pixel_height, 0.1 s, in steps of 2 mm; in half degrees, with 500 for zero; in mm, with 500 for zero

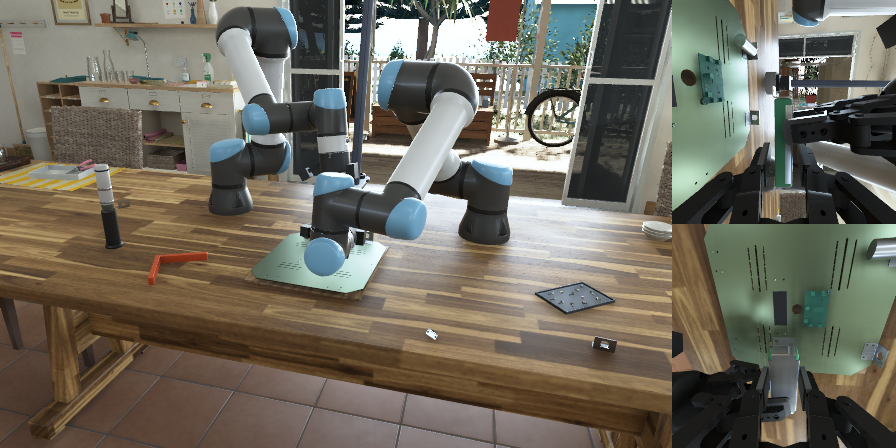R 12 425 1165, 9 98 -18, 33 14 93, 31. L 38 446 1133, 21 13 97, 3 -99 13, 30. Camera 1338, 0 37 93, 100 -1 0

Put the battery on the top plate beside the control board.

R338211457500500500489 L348225447
